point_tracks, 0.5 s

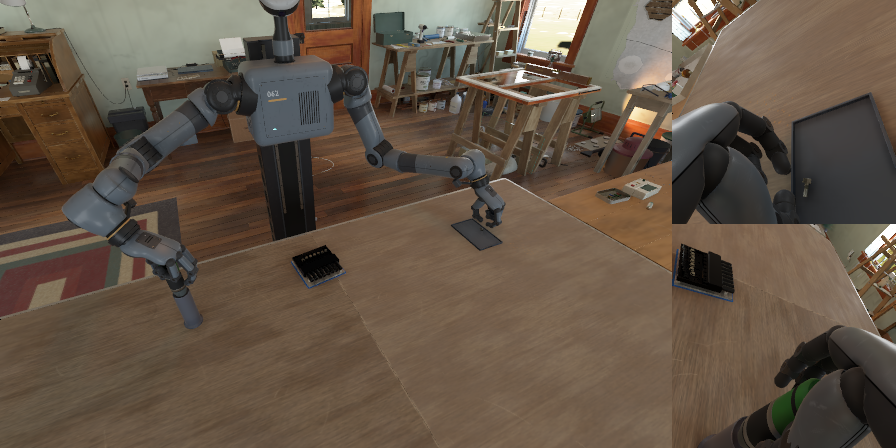R -370 120 762, 2 80 60, 99 5 -9, 49, tips 17 13 124, 27 80 125, 6 77 125, -13 40 67. L 517 -2 1145, 2 80 60, -71 -41 57, 5, tips 17 -31 108, 25 -61 109, 6 -44 75, -13 -40 66. Base. Camera 722, -2 -80 -60
0: (158.1, 234.3, 0.690)
1: (161.6, 273.5, 0.766)
2: (189.8, 275.6, 0.759)
3: (0.017, 0.013, 0.124)
4: (0.027, 0.080, 0.125)
5: (0.006, 0.077, 0.125)
6: (-0.013, 0.040, 0.067)
10: (492.8, 192.9, 1.073)
11: (480.0, 221.0, 1.152)
12: (486.9, 223.9, 1.138)
13: (0.017, -0.031, 0.108)
14: (0.025, -0.061, 0.109)
15: (0.006, -0.044, 0.075)
16: (-0.013, -0.040, 0.066)
base: (0.000, 0.000, 0.000)

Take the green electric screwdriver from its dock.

0: (158.1, 234.3, 0.690)
1: (163.6, 273.7, 0.765)
2: (187.8, 275.4, 0.760)
4: (0.025, 0.070, 0.125)
5: (0.006, 0.067, 0.125)
10: (492.8, 193.0, 1.074)
11: (480.0, 221.0, 1.152)
12: (486.9, 223.9, 1.138)
15: (0.006, -0.044, 0.074)
16: (-0.013, -0.040, 0.067)
